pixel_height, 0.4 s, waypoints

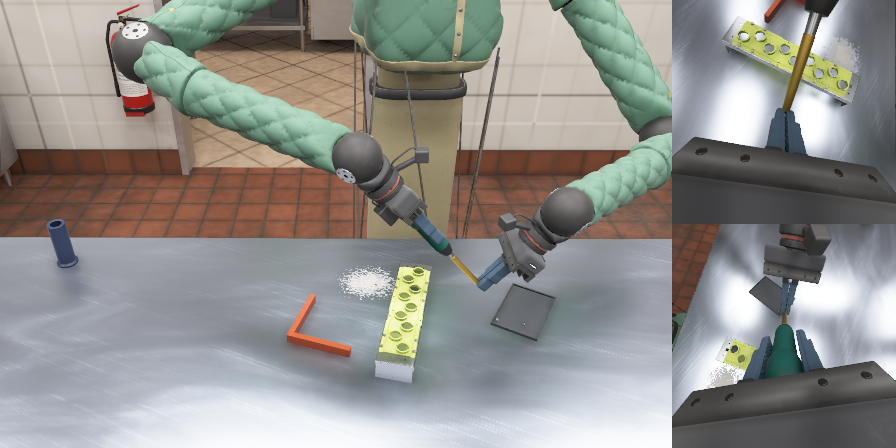R 174 641 917, 67 74 -1, 28 -26 -92, 34. L 285 758 913, -61 79 0, 1 0 100, 2. Base. Camera 877, 0 56 83, 100 0 0

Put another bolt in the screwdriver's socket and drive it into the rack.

R430231238498498500466 L483281120500500500498 B500500500
